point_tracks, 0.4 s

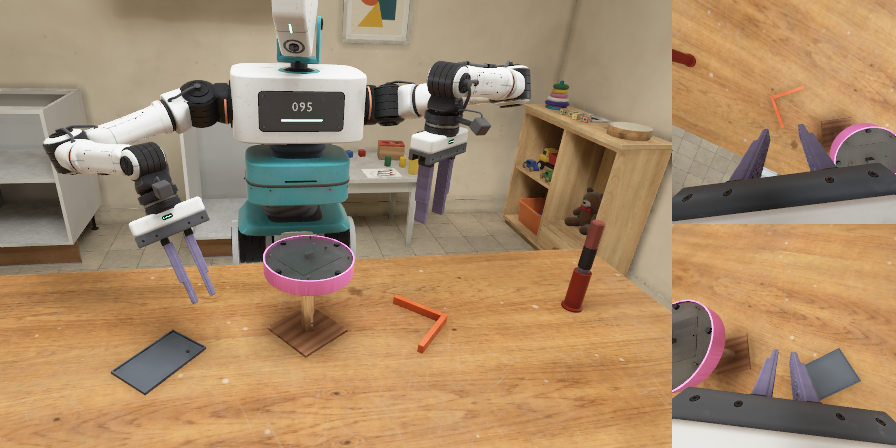R -248 127 866, 37 92 12, -88 39 -28, 22. L 190 -25 951, -4 90 44, -70 29 -66, 52. Base. Camera 655, 4 -90 -44
0: (174.2, 231.8, 0.851)
1: (211.5, 286.7, 0.872)
2: (190.0, 296.4, 0.860)
10: (436.9, 153.8, 0.899)
11: (418.4, 215.7, 0.928)
12: (438.6, 206.0, 0.975)
base: (0.000, 0.000, 0.000)

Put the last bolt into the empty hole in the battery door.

0: (180.8, 259.4, 0.873)
1: (198.7, 319.8, 0.894)
2: (176.5, 321.5, 0.891)
10: (436.9, 153.9, 0.899)
11: (418.5, 215.7, 0.928)
12: (438.6, 206.1, 0.975)
